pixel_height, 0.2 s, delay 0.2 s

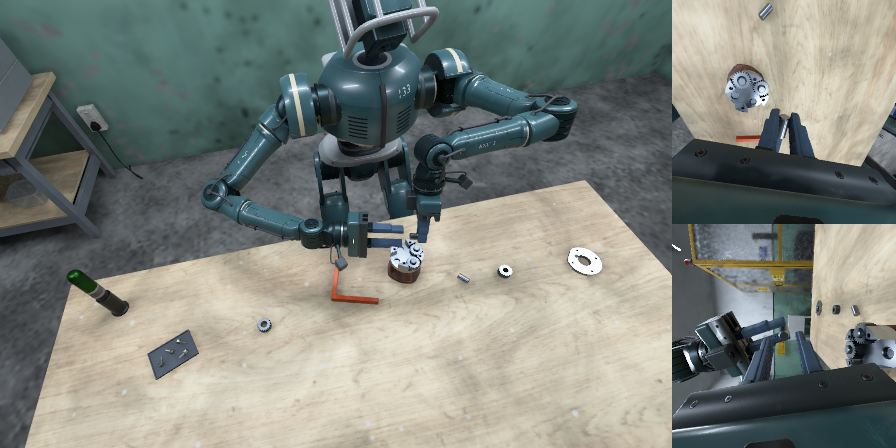R 112 687 471, 100 0 -7, -2 97 -23, 32. L 169 682 470, -2 94 -34, -7 -34 -94, 15. Base. Camera 907, -4 80 60, 100 5 0

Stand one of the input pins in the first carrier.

R398235219500500500500 L421234225500500500485
